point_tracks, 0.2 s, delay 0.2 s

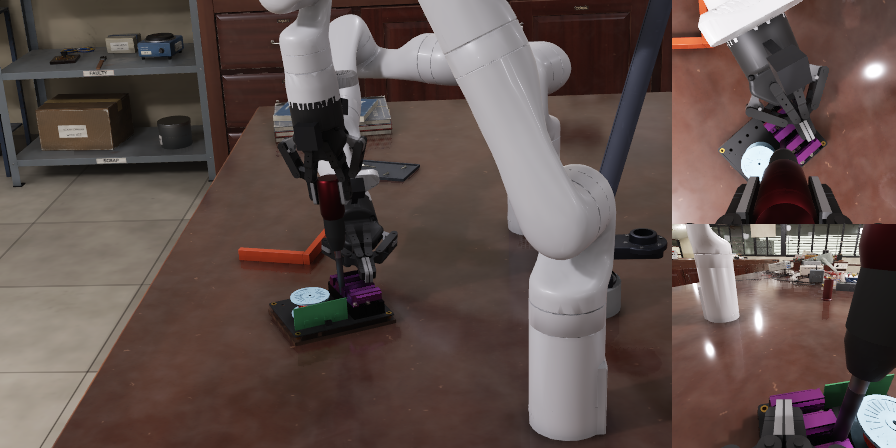R 47 68 1732, 15 62 -77, -99 10 -12, 0. L -9 -54 1667, 15 90 41, 93 1 -37, 37. Camera 1524, -7 -93 -36
0: (352.7, 219.0, 1.825)
1: (371.9, 266.2, 1.734)
2: (359.1, 267.6, 1.731)
10: (315.6, 111.3, 1.618)
11: (346.5, 187.0, 1.657)
12: (311.0, 187.0, 1.678)

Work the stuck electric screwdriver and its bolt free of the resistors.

0: (355.4, 226.8, 1.828)
1: (376.2, 276.2, 1.740)
2: (363.6, 277.9, 1.737)
10: (310.4, 110.3, 1.613)
11: (338.2, 186.5, 1.653)
12: (308.3, 186.6, 1.670)
